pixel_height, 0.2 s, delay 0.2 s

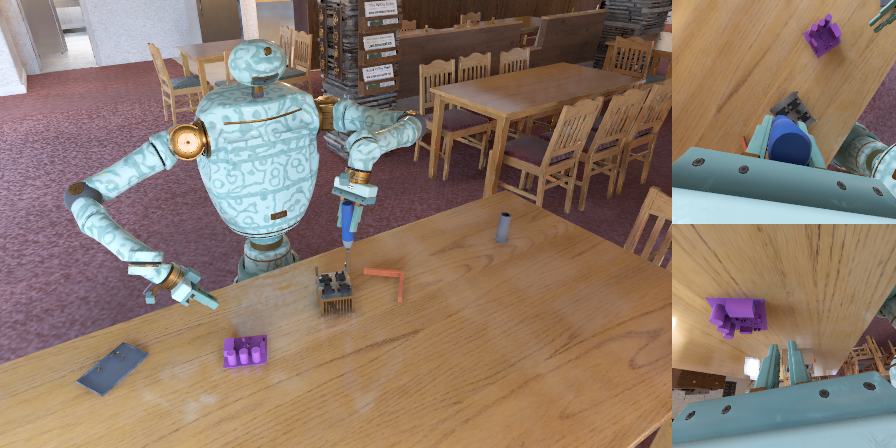R -347 816 951, 63 76 17, -37 11 92, 13. L 18 644 1055, -21 94 -26, -77 0 64, 32. Base. Camera 930, -1 52 85, 100 2 0

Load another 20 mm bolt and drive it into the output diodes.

R177315091488492526500 L347231264500500500468
